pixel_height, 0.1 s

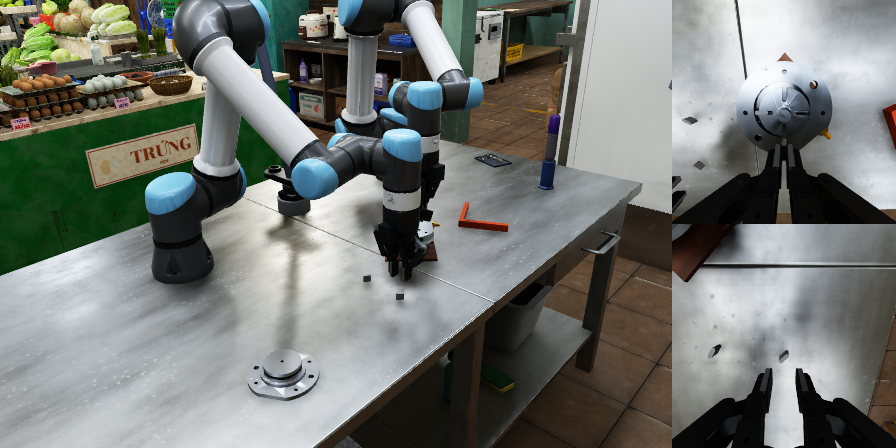R 112 593 1004, -1 100 0, 71 1 -71, 26. L 184 543 1206, -1 100 0, 74 1 67, 4. Camera 673, -2 43 90, 100 4 0

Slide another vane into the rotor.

R399267080500500500500 L419209123500500500496
